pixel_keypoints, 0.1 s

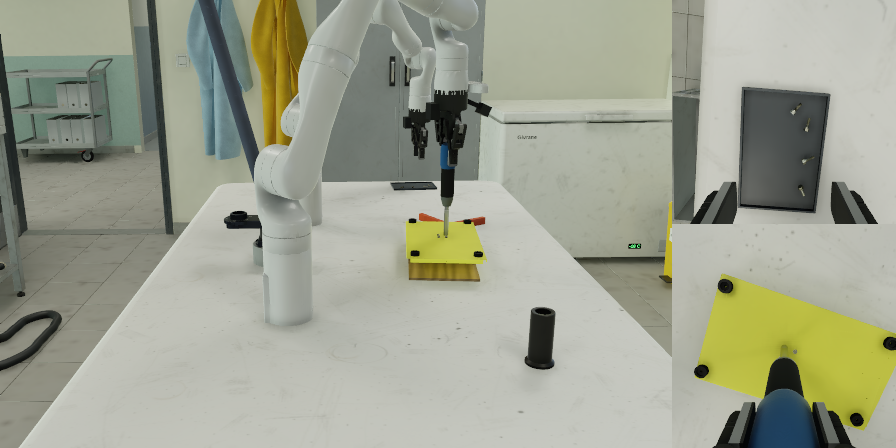R 260 -161 1597, 1 96 28, 24 27 -93, 37. L 281 -245 2355, 1 96 28, 13 28 -95, 60. Camera 1303, -1 -96 -28

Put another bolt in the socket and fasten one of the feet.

R613321501609398490613401511 L582337500583393500580387501
